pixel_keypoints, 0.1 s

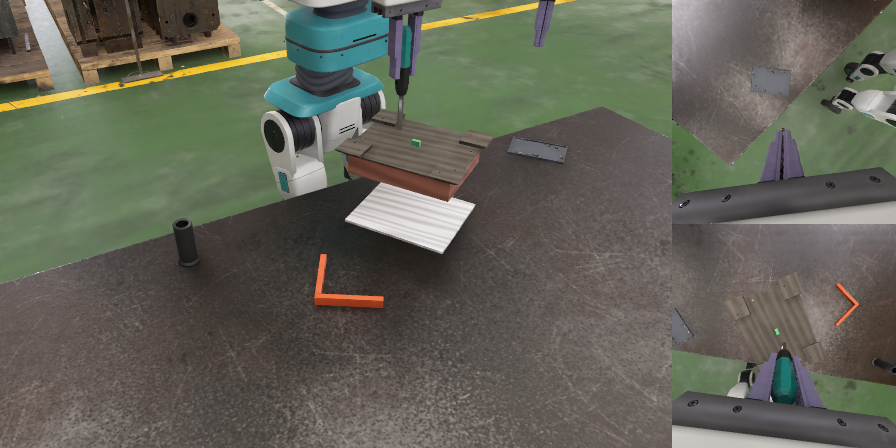R 133 -309 1185, 0 81 59, -87 30 -40, 27. L 540 -488 1572, 0 80 60, -99 -9 13, 2. Base. Camera 802, 0 -81 -59

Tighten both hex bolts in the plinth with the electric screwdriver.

R559177504564266497546268510 L710157500697226500702226500 B500500500
